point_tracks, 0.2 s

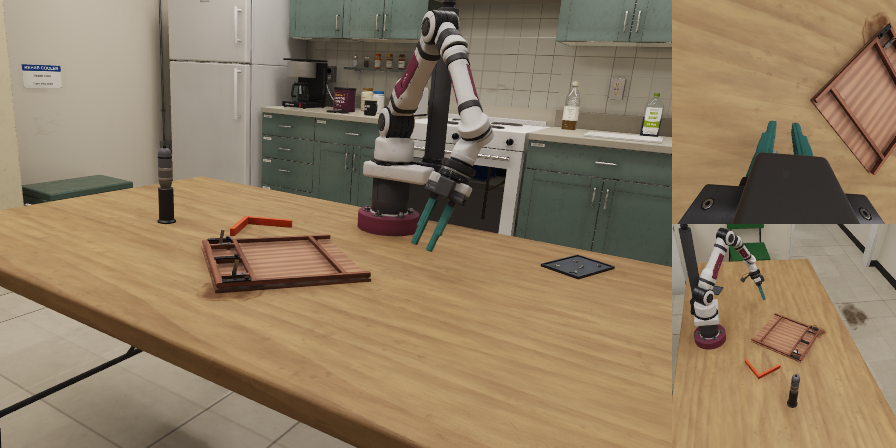R 177 37 1116, -40 91 11, -83 -41 38, 22. Camera 406, 5 -96 -26
0: (448.0, 186.7, 1.103)
1: (431.9, 245.6, 1.108)
2: (413.5, 236.7, 1.124)

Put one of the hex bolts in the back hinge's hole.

0: (471.3, 185.6, 1.111)
1: (458.3, 244.7, 1.120)
2: (438.9, 236.7, 1.132)
